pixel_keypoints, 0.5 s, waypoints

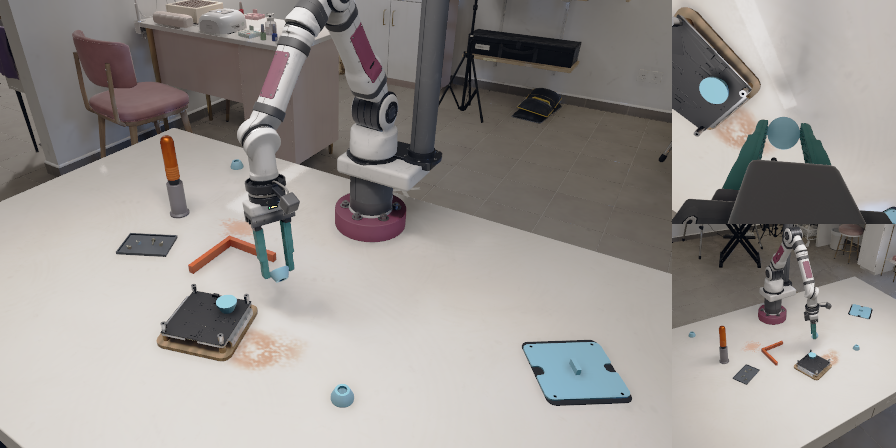R -107 80 987, 8 91 41, 87 -27 41, 37. Camera 1455, 0 -85 -53

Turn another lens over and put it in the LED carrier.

R403485447391563484418551482
